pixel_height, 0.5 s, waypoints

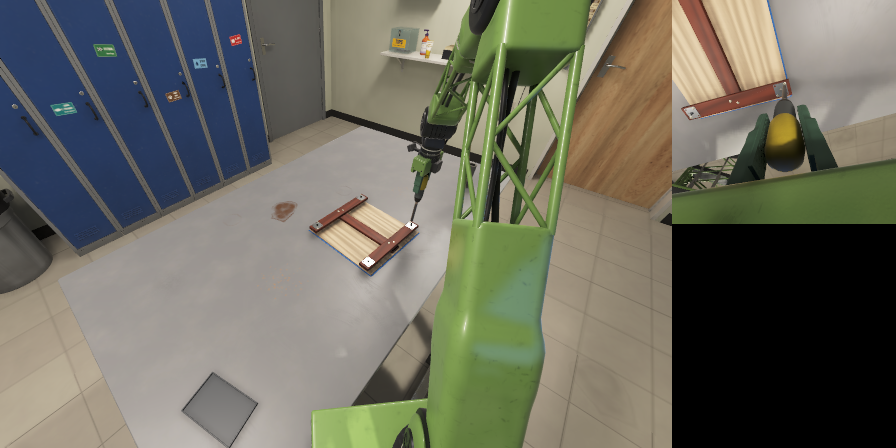R 298 554 798, -2 100 2, 71 0 70, 34. Base. Head -5 42. Camera 748, 0 67 74, 100 0 0

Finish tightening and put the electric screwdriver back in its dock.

R418188193500500500488 E501500
